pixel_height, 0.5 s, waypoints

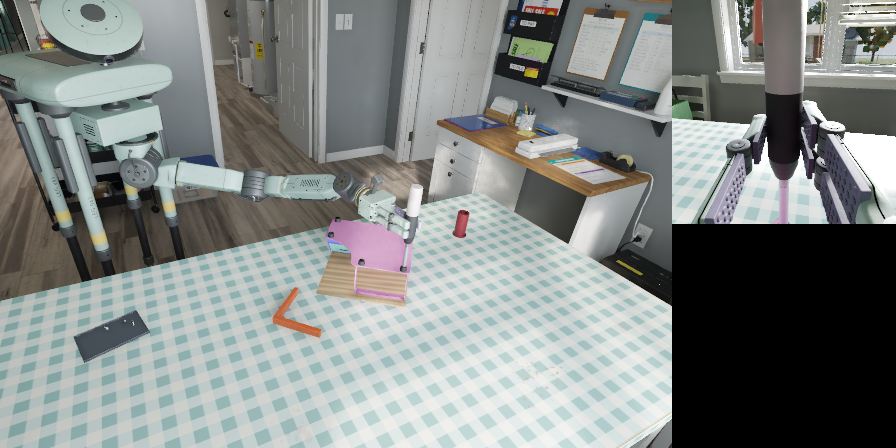R 193 519 854, 58 -1 -82, -82 0 -58, 30. Base. Camera 777, 2 52 85, 100 -3 0

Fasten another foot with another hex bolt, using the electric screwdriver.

R409213289501501499470 B500500500
